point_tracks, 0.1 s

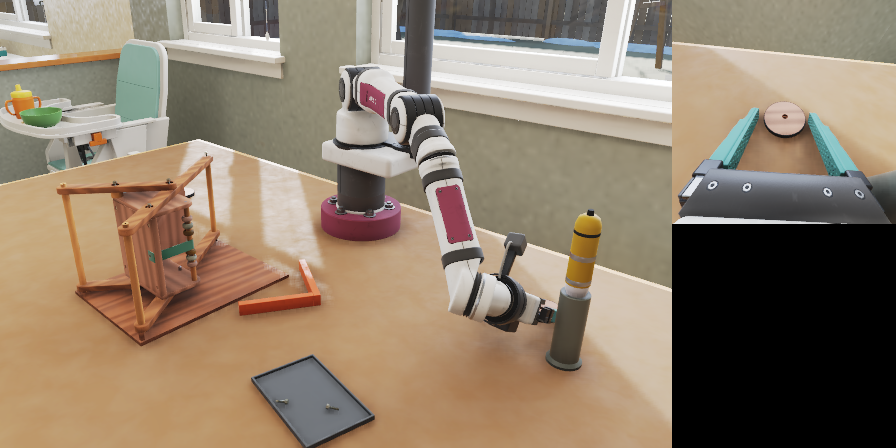R 321 131 921, 62 17 77, 72 28 -64, 73. Camera 1261, 0 -92 -40
0: (508.8, 300.4, 0.829)
1: (511.3, 295.4, 0.951)
2: (566.7, 317.1, 0.891)

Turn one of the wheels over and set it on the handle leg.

0: (508.8, 300.3, 0.828)
1: (511.9, 295.6, 0.950)
2: (566.0, 316.8, 0.892)
